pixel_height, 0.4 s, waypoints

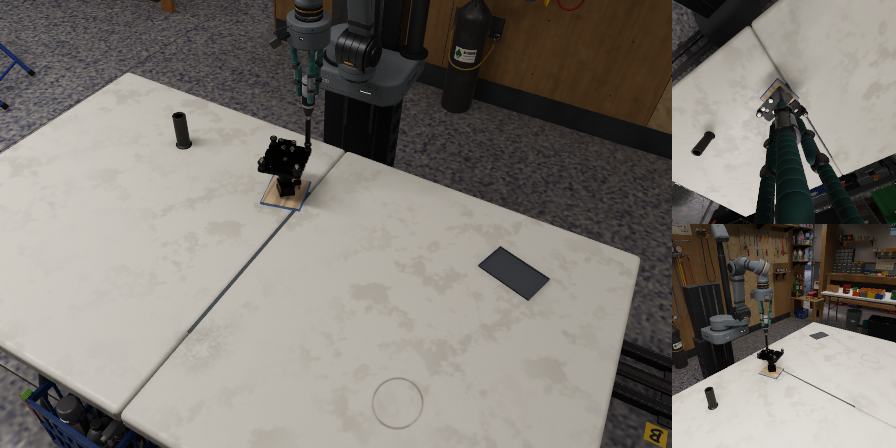R -37 798 1252, 0 100 0, 95 0 -31, 32. Base. Camera 1098, 3 71 71, 100 -4 0

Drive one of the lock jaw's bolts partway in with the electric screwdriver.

R299088316500500500468 B500500500
